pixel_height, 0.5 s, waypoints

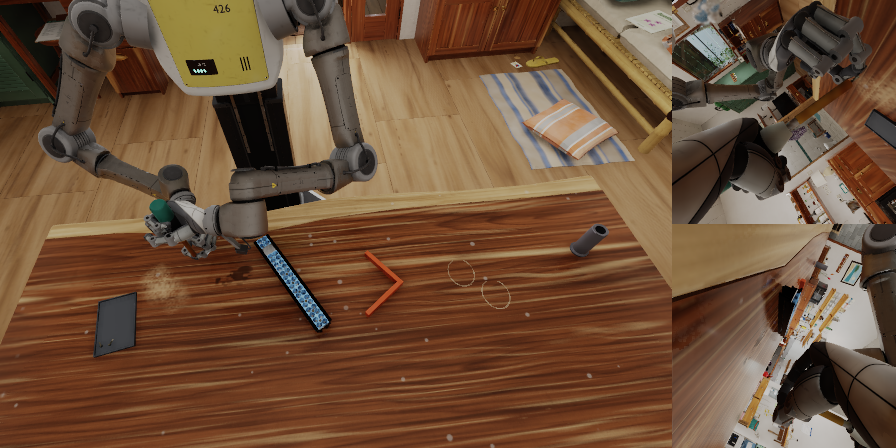R -384 783 432, -13 22 -97, 99 -2 -13, 0, tips 19 47 122, 20 56 124, 7 48 74, -11 44 65. L -424 625 383, -80 5 -60, 60 -5 -80, 0, tips 22 -64 116, 22 -41 73, 6 -40 73, -10 -37 66. Base. Camera 869, -2 83 56, 100 2 0

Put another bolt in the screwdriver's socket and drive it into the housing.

R194256078503505500500t499492500i499506500m500500507r500499506 L182257243501500501500t501493495i501494489m500490492r499492493 B500500500
